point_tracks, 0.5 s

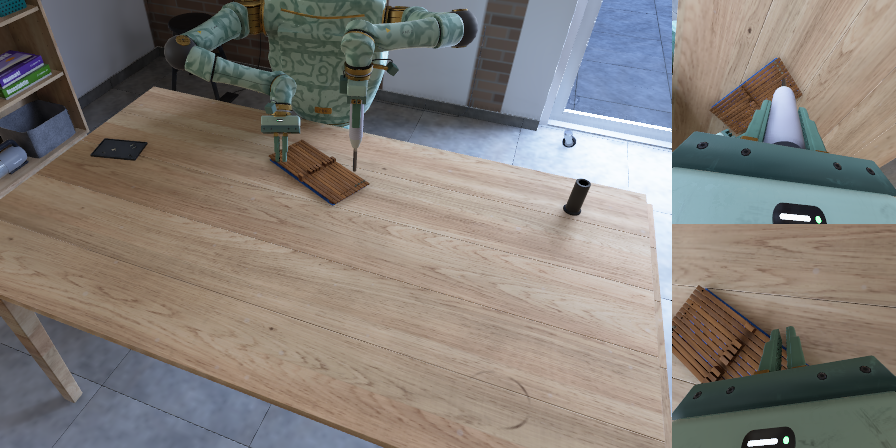R -163 -196 1519, 0 100 7, -100 0 1, 9. L 53 -275 1333, -1 73 68, -8 68 -73, 36. Base. Camera 948, 1 -73 -68
0: (279.8, 115.9, 1.511)
1: (284.9, 156.9, 1.518)
2: (275.3, 156.9, 1.519)
10: (357.2, 74.6, 1.251)
11: (354.9, 123.2, 1.312)
12: (356.0, 111.8, 1.353)
base: (0.000, 0.000, 0.000)

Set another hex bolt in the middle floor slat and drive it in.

0: (241.2, 112.0, 1.509)
1: (243.6, 153.4, 1.532)
2: (234.3, 152.3, 1.536)
10: (355.5, 69.9, 1.238)
11: (356.6, 118.0, 1.304)
12: (351.2, 108.9, 1.336)
